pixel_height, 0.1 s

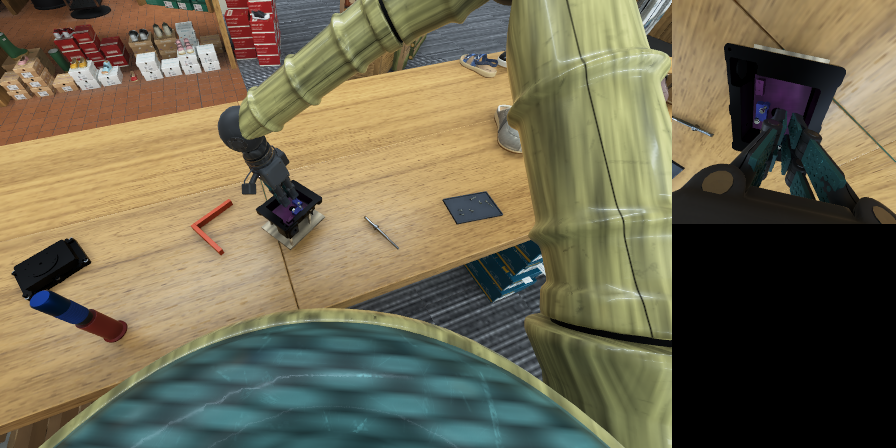R -131 554 497, 23 97 12, -70 8 71, 6. Base. Camera 653, 0 81 59, 100 0 0

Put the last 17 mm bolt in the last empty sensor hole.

R286195099 B500500500
